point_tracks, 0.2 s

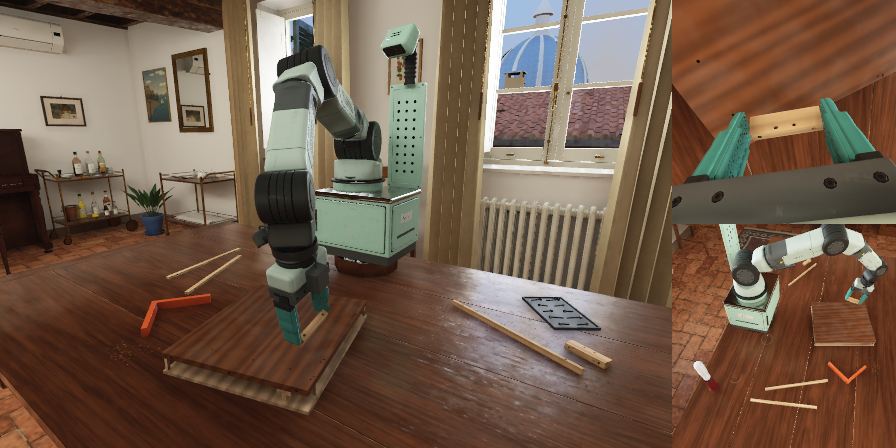R -48 160 605, 9 89 45, 53 -43 73, 70. Camera 406, -1 -97 -24
0: (296.0, 258.4, 0.550)
1: (289.6, 336.7, 0.572)
2: (321.3, 303.0, 0.638)

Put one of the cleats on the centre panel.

0: (284.6, 259.0, 0.554)
1: (293.6, 340.8, 0.556)
2: (318.6, 310.8, 0.621)
